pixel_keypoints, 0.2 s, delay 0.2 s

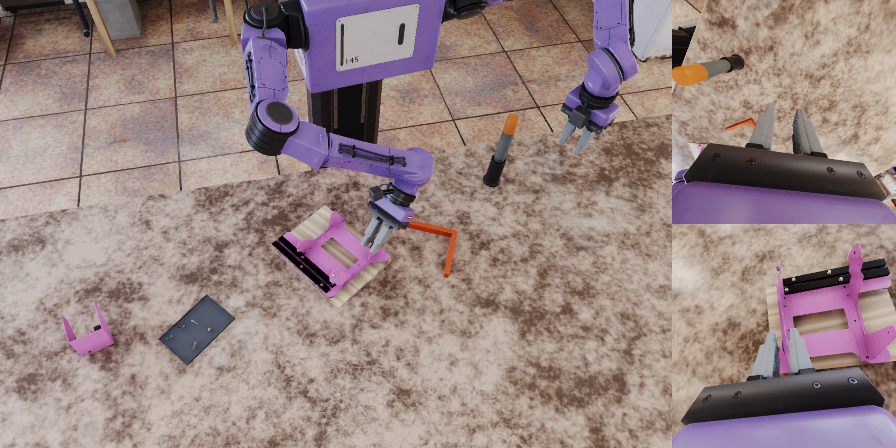R 83 48 1296, -45 83 33, -72 -56 41, 18. L 520 -179 1203, 1 58 82, 65 61 -44, 28. Base. Camera 1932, 0 -57 -82

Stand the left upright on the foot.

R568438479552515475531492484 L755314500 B500500500
